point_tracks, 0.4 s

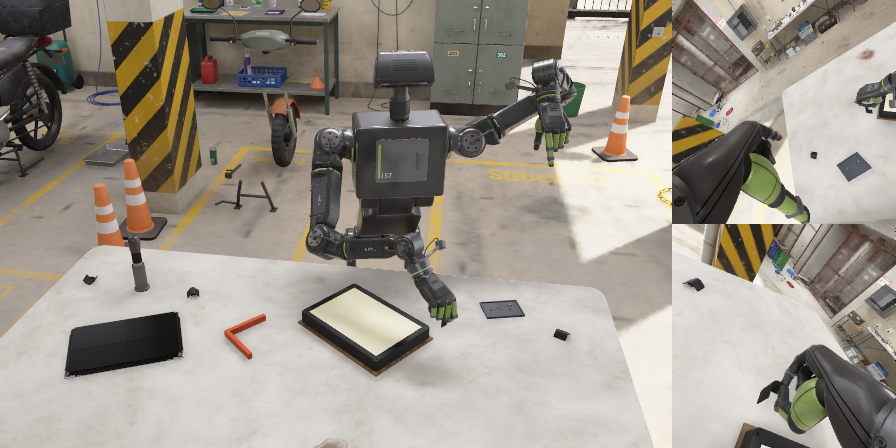R 286 261 1750, 9 91 41, 60 28 -75, 0, tips 19 41 106, 19 53 108, 6 45 63, -10 43 56, -22 42 51. L 565 -189 1771, 1 88 47, -7 -47 88, 72, tips 15 12 123, 16 -105 124, 6 -43 75, -10 -40 66, -21 -39 60. Base. Camera 1147, -1 -88 -47
0: (440.7, 281.3, 1.701)
1: (438.9, 318.7, 1.758)
2: (444.3, 321.7, 1.743)
3: (0.019, 0.041, 0.106)
4: (0.019, 0.053, 0.108)
5: (0.006, 0.045, 0.063)
6: (-0.010, 0.043, 0.056)
7: (-0.022, 0.042, 0.051)
10: (549.4, 110.9, 1.714)
11: (537.3, 147.2, 1.811)
12: (549.1, 159.9, 1.731)
13: (0.015, 0.012, 0.123)
14: (0.016, -0.105, 0.124)
15: (0.006, -0.043, 0.075)
16: (-0.010, -0.040, 0.066)
17: (-0.021, -0.039, 0.060)
base: (0.000, 0.000, 0.000)

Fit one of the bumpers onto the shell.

0: (442.2, 286.0, 1.708)
1: (440.3, 323.1, 1.765)
2: (445.8, 326.0, 1.750)
3: (0.019, 0.045, 0.104)
4: (0.020, 0.049, 0.105)
5: (0.006, 0.044, 0.063)
10: (549.6, 110.9, 1.714)
11: (537.4, 147.2, 1.811)
12: (549.2, 160.0, 1.731)
14: (0.015, -0.105, 0.124)
15: (0.006, -0.044, 0.075)
16: (-0.010, -0.040, 0.067)
17: (-0.022, -0.039, 0.060)
